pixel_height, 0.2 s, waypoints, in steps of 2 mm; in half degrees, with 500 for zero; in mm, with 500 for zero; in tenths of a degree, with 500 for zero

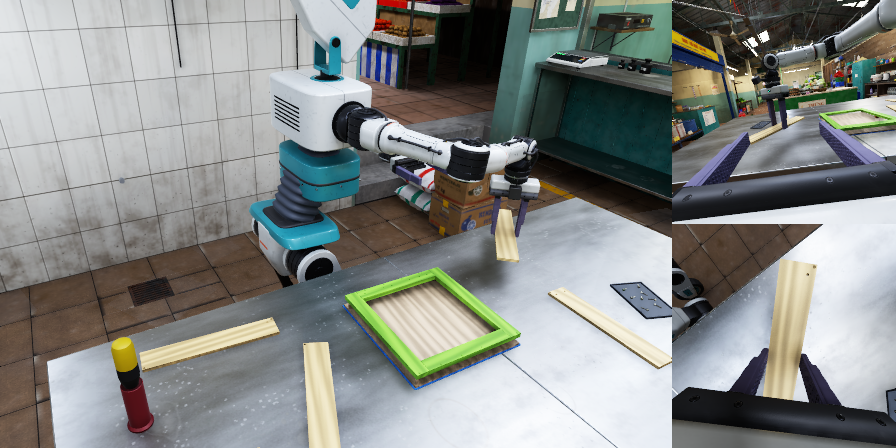R 513 705 1287, 0 100 1, 97 0 -23, 56. L 338 634 1521, 51 0 -86, -86 0 -51, 128. Base. Camera 1555, 1 47 88, 100 -2 0

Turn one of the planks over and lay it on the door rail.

R498219440499469500490 L434176461501501499500 B501500500
